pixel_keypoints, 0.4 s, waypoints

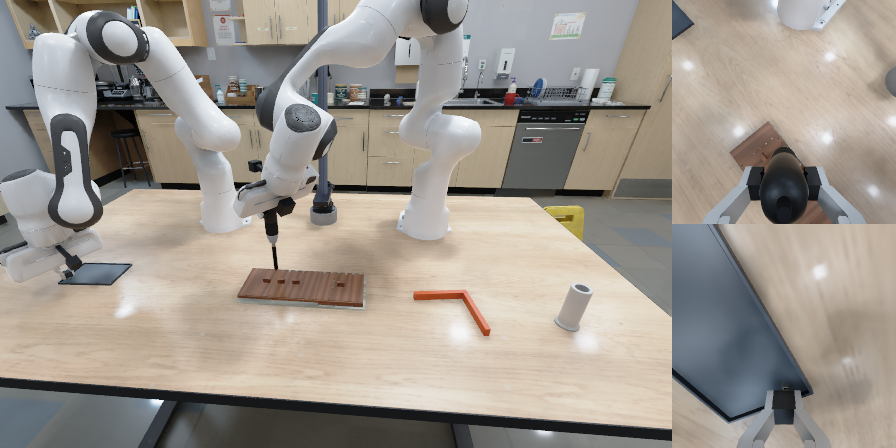R -738 135 864, 1 89 46, -51 40 -76, 0. L -163 -33 782, -37 58 73, 71 -33 62, 33. Camera 532, -1 -89 -46

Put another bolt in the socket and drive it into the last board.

R216515503240567507228576500 L445429499437476487430480512
